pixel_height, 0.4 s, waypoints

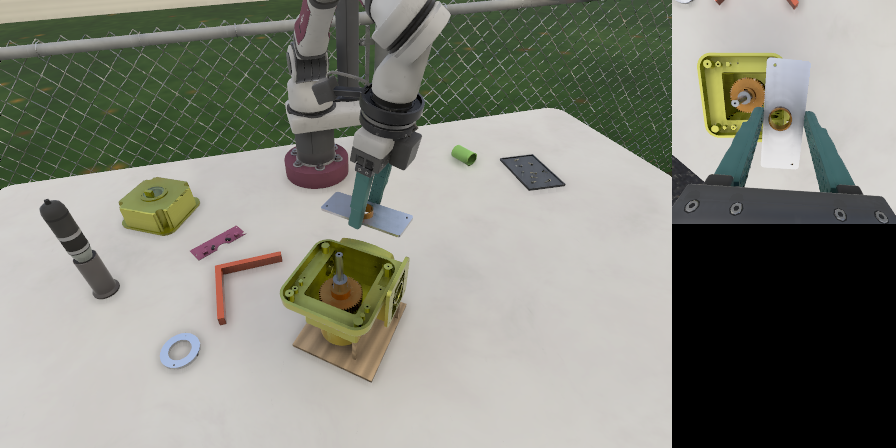R 30 331 416, -15 98 12, 54 -2 84, 45. Camera 561, -2 65 76, 100 4 0

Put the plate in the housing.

R342239210500490502490
